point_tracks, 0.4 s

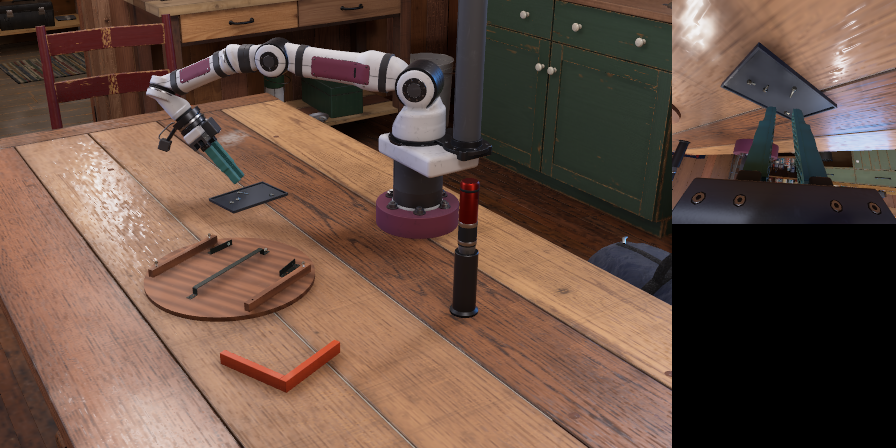R -220 -106 1929, 63 75 19, 17 -38 91, 19. Camera 1509, -2 -91 -41
0: (199.4, 132.9, 1.906)
1: (232.9, 177.7, 1.911)
2: (237.8, 171.9, 1.946)

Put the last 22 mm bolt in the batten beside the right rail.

0: (202.5, 140.0, 1.926)
1: (234.3, 185.3, 1.929)
2: (240.4, 179.0, 1.963)
